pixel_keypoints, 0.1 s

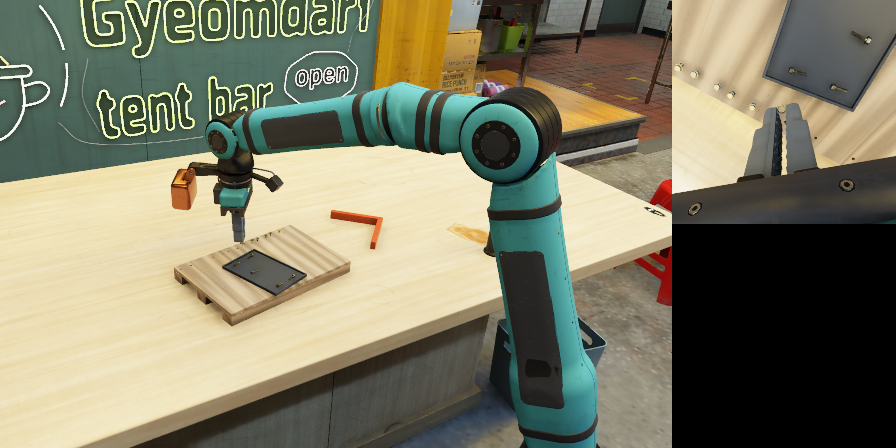R -204 22 1306, -2 87 49, -5 49 -87, 6. Base. Camera 725, 7 -88 -47

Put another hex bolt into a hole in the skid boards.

R386441499398510501400517506 B500500500
